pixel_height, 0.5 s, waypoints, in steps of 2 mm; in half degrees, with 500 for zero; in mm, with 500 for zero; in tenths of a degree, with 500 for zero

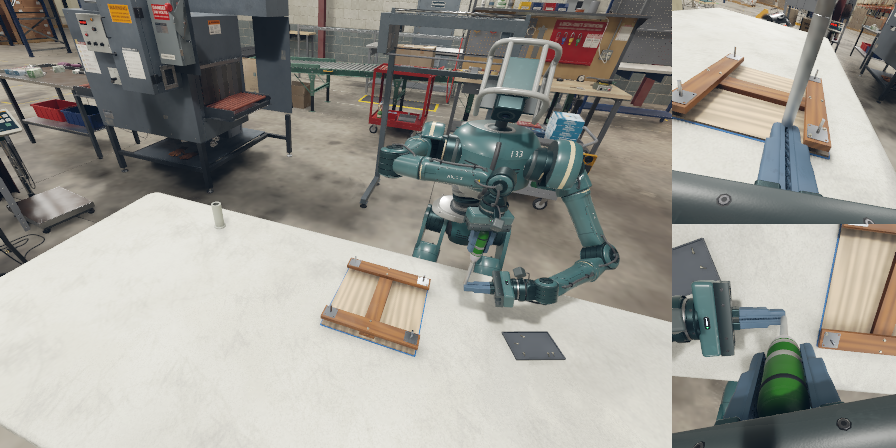R 428 563 728, 0 100 -1, -100 0 2, 31. L 438 714 724, -93 23 27, 28 -1 96, 2. Base. Camera 1595, 2 56 82, 100 -4 0

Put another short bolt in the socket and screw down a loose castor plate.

R477246516500554500469 L467286441500500500498 B500500500
